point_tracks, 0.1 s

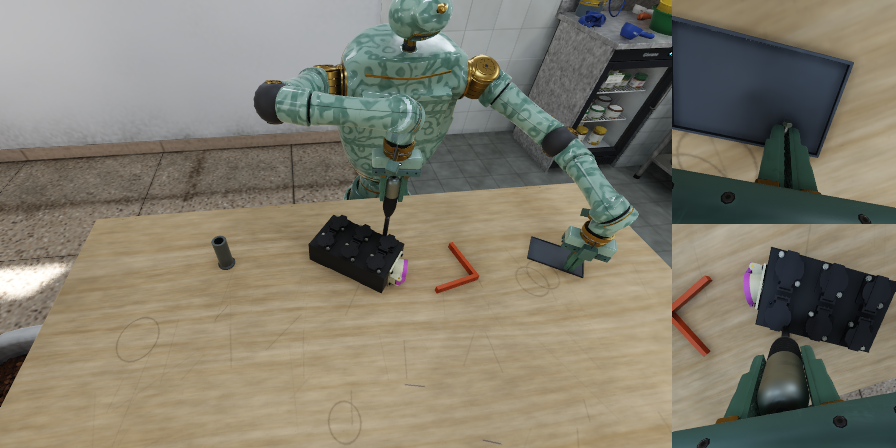R 138 -71 857, -1 75 66, -100 -4 3, 34. L 668 119 977, -1 69 72, 88 34 -32, 3. Base. Camera 797, 1 -69 -72
0: (396.4, 152.3, 0.777)
1: (401.1, 195.1, 0.856)
2: (379.4, 194.4, 0.858)
10: (592.0, 236.7, 0.890)
11: (573.4, 266.3, 0.973)
12: (564.5, 263.2, 0.980)
base: (0.000, 0.000, 0.000)

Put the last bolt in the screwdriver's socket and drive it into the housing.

0: (396.4, 154.4, 0.780)
1: (399.0, 196.7, 0.859)
2: (381.5, 196.1, 0.860)
10: (591.1, 238.1, 0.894)
11: (573.0, 267.5, 0.977)
12: (563.7, 264.2, 0.985)
